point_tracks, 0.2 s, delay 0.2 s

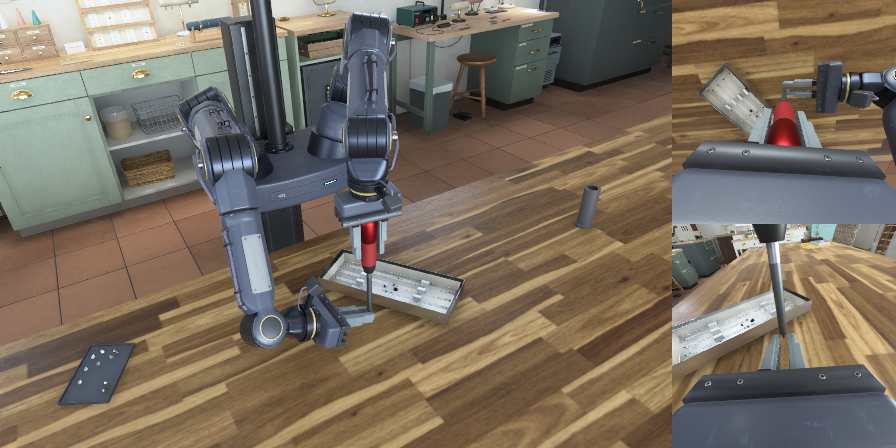R 59 184 991, 85 -1 52, 47 45 -76, 11. L 61 46 912, 5 84 54, -95 21 -24, 35. Base. Camera 742, -6 -85 -53
0: (312.5, 320.3, 0.929)
1: (360.4, 309.0, 1.003)
2: (368.3, 317.9, 0.980)
10: (366.8, 191.7, 0.847)
11: (353.6, 251.1, 0.905)
12: (381.1, 244.6, 0.919)
base: (0.000, 0.000, 0.000)

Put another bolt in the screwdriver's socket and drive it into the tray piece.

0: (312.4, 320.1, 0.928)
1: (360.3, 308.9, 1.003)
2: (368.2, 317.8, 0.979)
10: (368.3, 183.4, 0.845)
11: (357.5, 242.8, 0.904)
12: (380.0, 237.6, 0.915)
